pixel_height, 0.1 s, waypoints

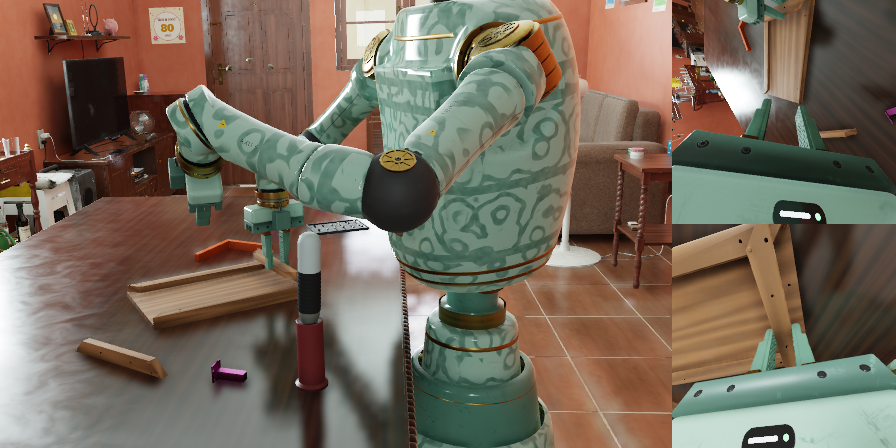R -132 429 1333, 1 100 -1, 87 0 49, 23. L -216 241 1041, -19 71 68, 19 71 -68, 35. Base. Camera 483, -1 26 97, 100 3 0

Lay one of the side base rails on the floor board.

R283261050500499500490 L200206241499499499500 B500500500
